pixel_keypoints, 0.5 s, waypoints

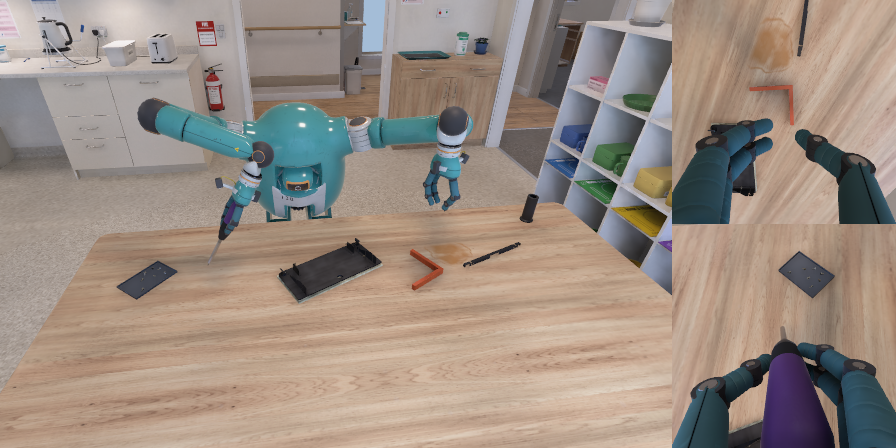R -312 8 1147, -46 83 30, -27 -46 85, 24, tips 0 -20 144, 12 22 146, -12 20 146. L 293 -61 1120, 0 84 55, 53 47 -71, 24, tips 0 21 145, 12 -20 147, -12 -20 147. Base. Camera 1586, 0 -84 -55

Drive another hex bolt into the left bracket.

R424432473426493500420487483t500525488i500475489m500479491 L609408500609472497596460503t500501500i500500500m500499500 B500500500
